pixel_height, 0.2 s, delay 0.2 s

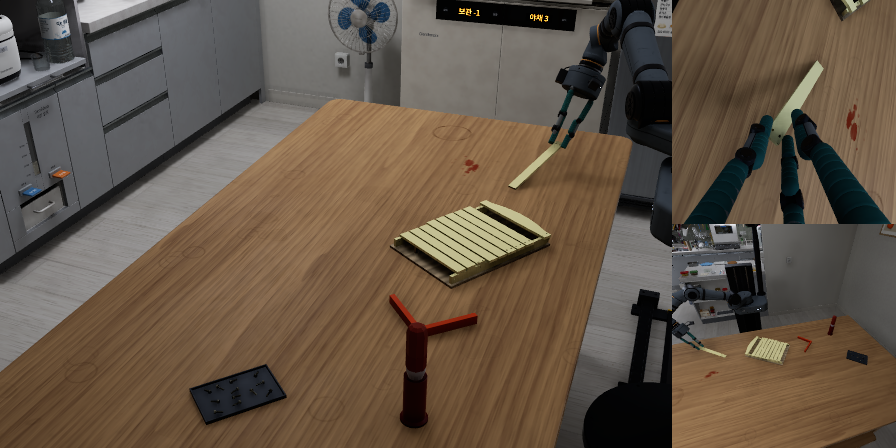R 584 861 1972, -42 83 -37, -62 -56 -55, 30. Base. Camera 945, -1 49 87, 100 2 0

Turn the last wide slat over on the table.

R556149052512500487498
